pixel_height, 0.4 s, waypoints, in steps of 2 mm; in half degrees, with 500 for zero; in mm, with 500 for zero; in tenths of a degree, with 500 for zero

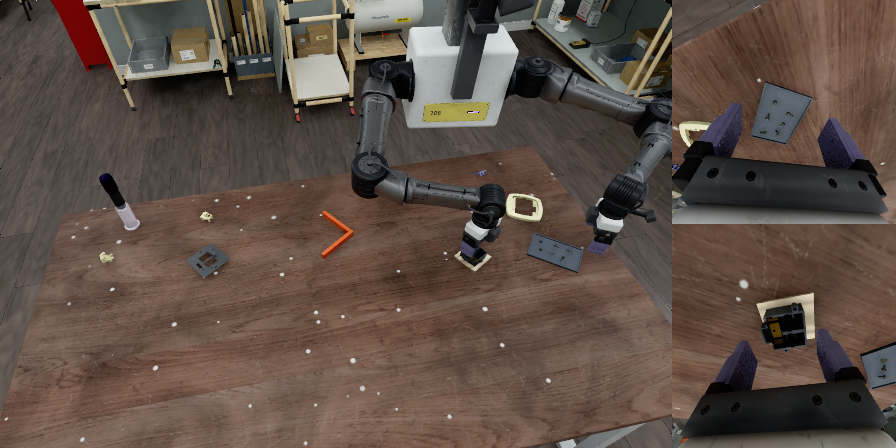R 387 989 786, 0 100 0, 76 -1 65, 74. L 714 955 781, 0 100 0, -33 0 -95, 94. Base. Camera 1824, -2 75 66, 100 2 0

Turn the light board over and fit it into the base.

R475242417 L594235435 B485498500
